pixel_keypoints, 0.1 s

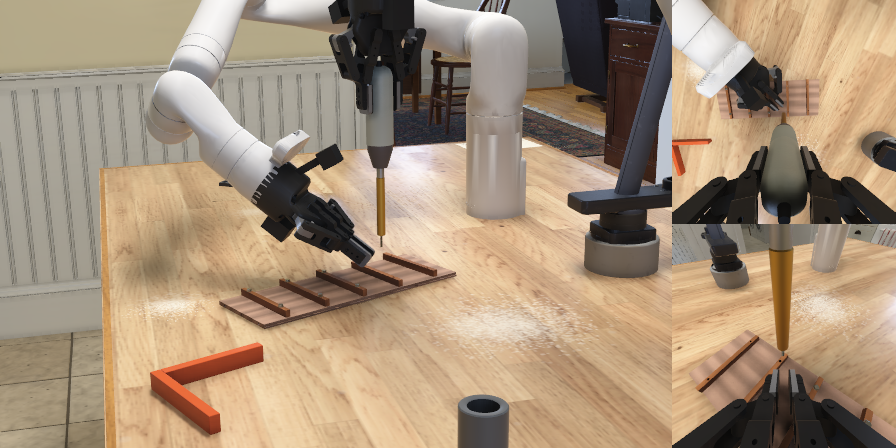R 25 32 1352, 79 62 -7, -29 27 -92, 10. L 55 -166 1286, 3 96 27, 84 -17 52, 36. Camera 450, -3 -96 -27

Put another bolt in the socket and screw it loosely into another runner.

R453457498520543502514552502 L543161499559302498529308502
